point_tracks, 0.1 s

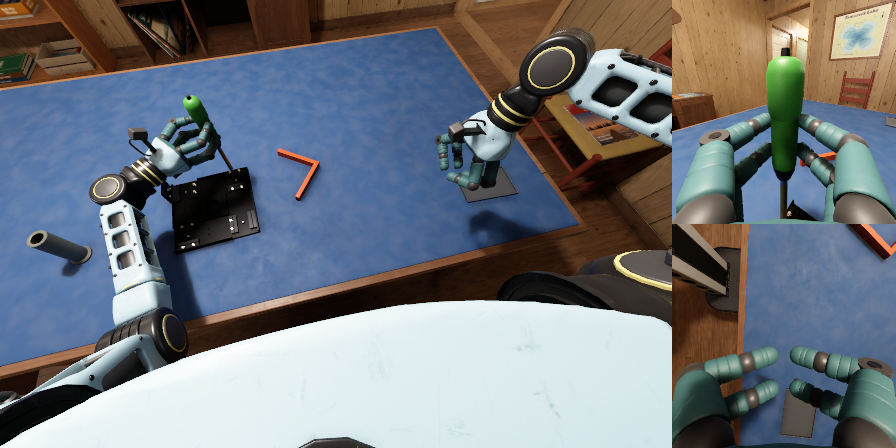R 225 -95 512, -25 50 83, -33 -85 41, 9, tips 19 -13 109, 19 13 109, -19 13 109, -19 -13 109. L -296 -215 587, 61 -72 32, 79 55 -27, 22, tips 19 20 130, 19 -18 130, -19 -18 130, -19 20 131. Base. Camera 1369, 0 -44 -90
0: (495.1, 125.8, 0.412)
1: (452.7, 180.9, 0.506)
2: (445.2, 169.4, 0.518)
3: (0.019, -0.013, 0.109)
4: (0.019, 0.013, 0.109)
5: (-0.019, 0.013, 0.109)
6: (-0.019, -0.013, 0.109)
10: (160.3, 162.5, 0.548)
11: (210.4, 132.4, 0.581)
12: (198.3, 124.0, 0.592)
13: (0.019, 0.020, 0.130)
14: (0.019, -0.018, 0.130)
15: (-0.019, -0.018, 0.130)
16: (-0.019, 0.020, 0.131)
base: (0.000, 0.000, 0.000)

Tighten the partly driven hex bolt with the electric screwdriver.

0: (495.0, 126.0, 0.412)
1: (452.7, 181.0, 0.506)
2: (445.2, 169.6, 0.518)
3: (0.019, -0.012, 0.109)
4: (0.019, 0.012, 0.109)
10: (156.8, 163.7, 0.548)
11: (204.8, 132.0, 0.583)
12: (197.0, 126.6, 0.590)
13: (0.019, -0.008, 0.117)
14: (0.018, 0.021, 0.104)
15: (-0.020, 0.021, 0.105)
16: (-0.019, -0.023, 0.102)
